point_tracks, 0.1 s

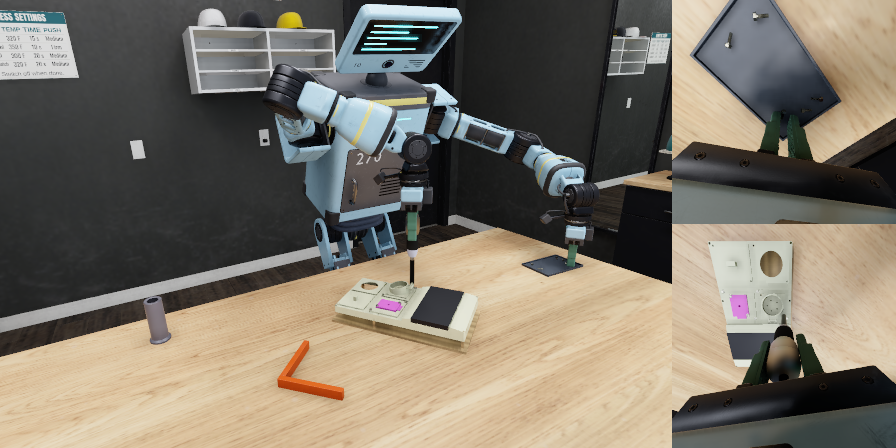R 190 21 980, 5 95 31, 26 -31 91, 34. L 718 114 1212, 5 95 31, 51 -29 81, 12. Base. Camera 1294, -5 -95 -31
0: (412.2, 184.1, 0.943)
1: (410.9, 235.4, 0.956)
2: (412.7, 228.1, 1.005)
10: (575.4, 223.0, 1.175)
11: (570.1, 258.3, 1.225)
12: (569.8, 262.2, 1.199)
base: (0.000, 0.000, 0.000)

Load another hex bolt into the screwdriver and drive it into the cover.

0: (412.2, 185.4, 0.944)
1: (411.4, 234.3, 0.972)
2: (412.1, 231.6, 0.990)
10: (575.7, 223.7, 1.175)
11: (570.3, 259.7, 1.220)
12: (570.1, 262.2, 1.204)
